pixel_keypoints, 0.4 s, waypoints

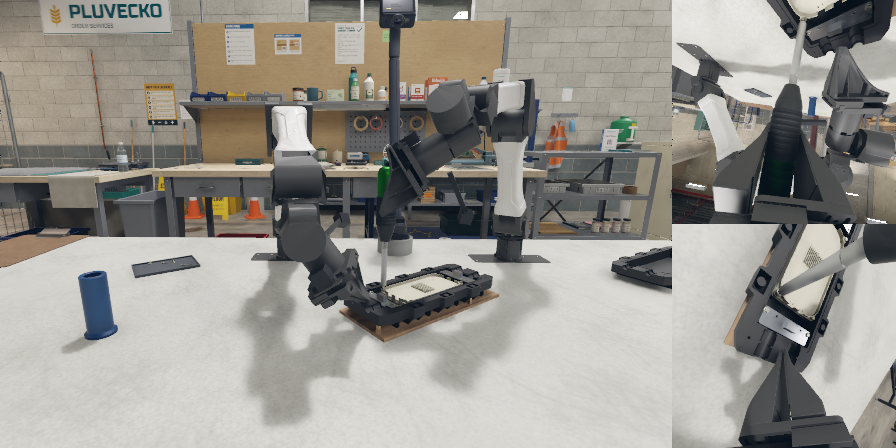R 50 123 627, 58 78 23, 80 -50 -34, 2. L 92 -26 664, -83 50 26, -18 20 -96, 35. Camera 312, 0 -98 -22

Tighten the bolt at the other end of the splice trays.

R487525500522609501534599498 L608425500548480508550474493
